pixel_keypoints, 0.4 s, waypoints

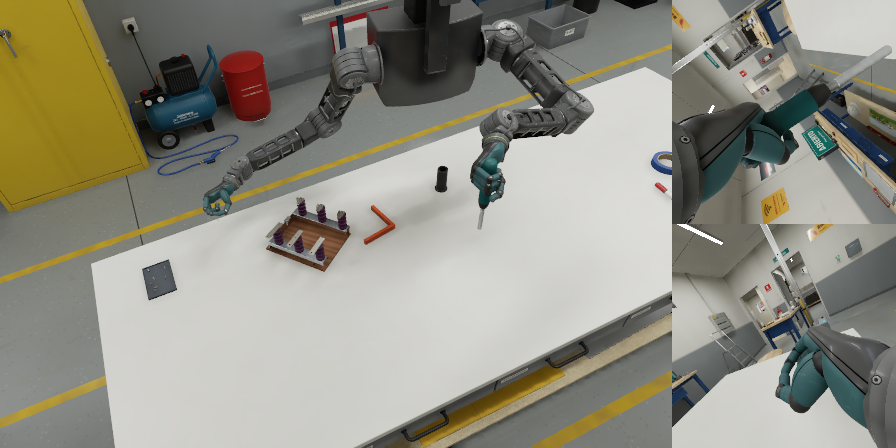R -398 -22 1714, 19 90 -38, -96 9 -27, 0, tips 18 40 106, 20 50 107, 6 44 66, -10 42 59. L 387 -67 1184, 34 72 -60, 93 -34 12, 0, tips 36 -62 103, 20 -35 71, 6 -34 71, -9 -31 65. Base. Camera 1340, -8 -69 -71

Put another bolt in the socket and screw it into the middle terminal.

R381443507389487505383488505t500502499i501498499m500500500r500499500 L638406499668454499660458499t499498499i501491485m500490485r499489490
